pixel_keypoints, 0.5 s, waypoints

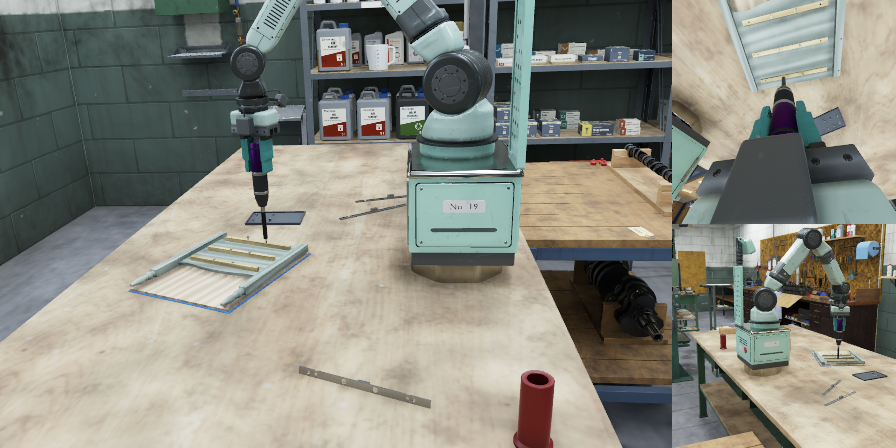R -171 -128 1345, 5 94 33, -89 -11 45, 34. Camera 1284, -5 -94 -33

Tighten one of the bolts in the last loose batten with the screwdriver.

R418332500431414502414411498
